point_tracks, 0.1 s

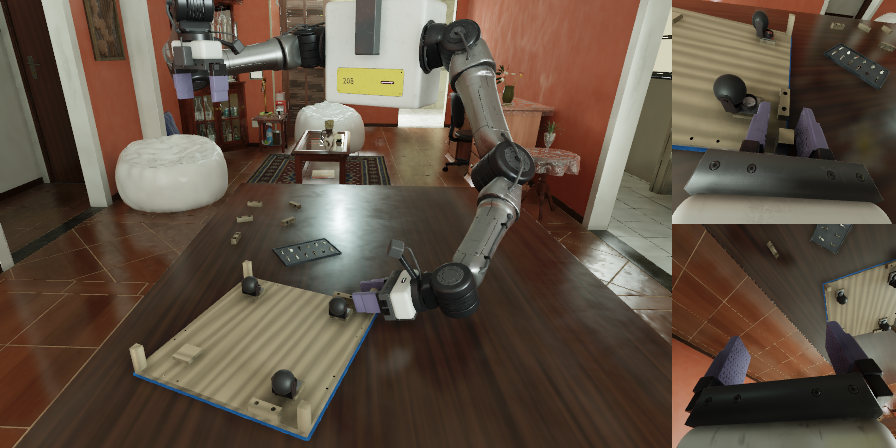R -286 -277 871, -1 92 39, 86 20 -47, 94. L 55 139 789, -88 14 45, 38 -35 85, 34. Base. Camera 466, 1 -92 -39
0: (193.9, 31.0, 0.825)
1: (182.7, 91.7, 0.898)
2: (220.4, 94.6, 0.844)
10: (424.3, 291.3, 0.734)
11: (367.8, 288.4, 0.812)
12: (358.7, 302.6, 0.766)
base: (0.000, 0.000, 0.000)

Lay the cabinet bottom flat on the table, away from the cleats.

0: (193.9, 31.1, 0.825)
1: (182.7, 91.8, 0.898)
2: (220.3, 94.7, 0.845)
10: (424.6, 291.1, 0.735)
11: (365.4, 292.5, 0.798)
12: (362.0, 297.8, 0.780)
